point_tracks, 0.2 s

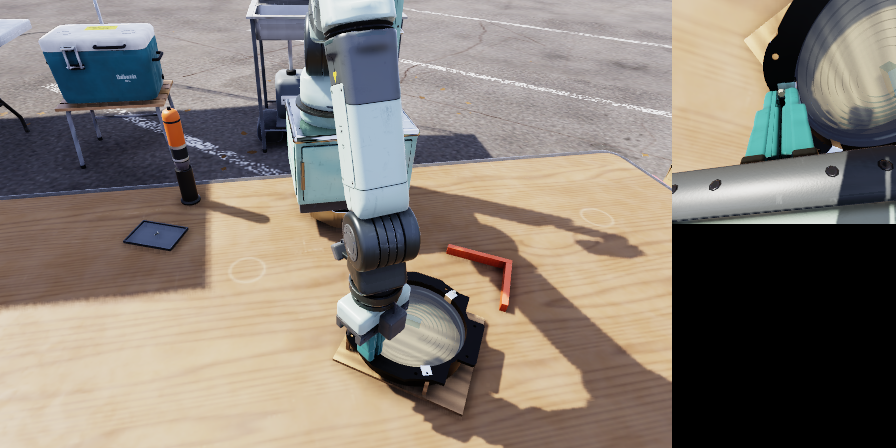R 51 186 614, 0 77 64, 76 -42 50, 6. Camera 591, 2 -79 -62
0: (373.7, 293.6, 0.537)
1: (362.7, 350.7, 0.607)
2: (374.9, 341.0, 0.620)

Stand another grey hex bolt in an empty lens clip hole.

0: (376.4, 292.8, 0.541)
1: (368.5, 349.5, 0.611)
2: (372.1, 338.8, 0.626)
